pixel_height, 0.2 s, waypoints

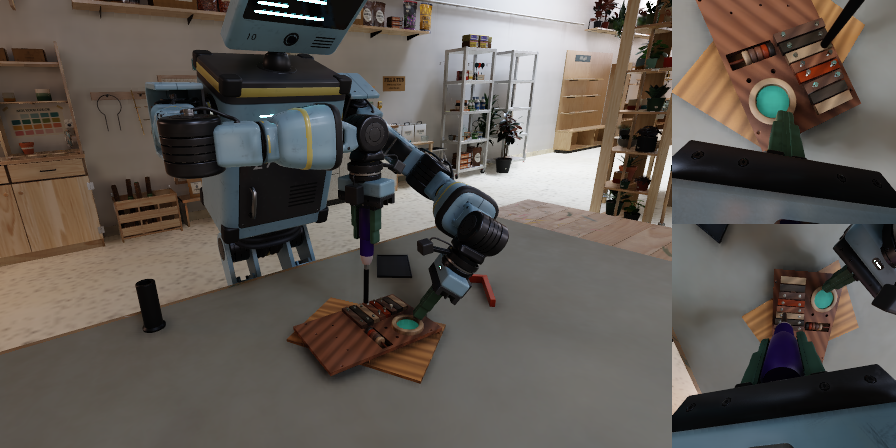R 55 270 741, 1 100 2, 72 1 -69, 34. L 162 429 693, -53 84 6, 12 1 99, 0. Base. Camera 472, -1 31 95, 100 3 0

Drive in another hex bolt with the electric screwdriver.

R367233204500505500486 L419314035501500499501 B500500500
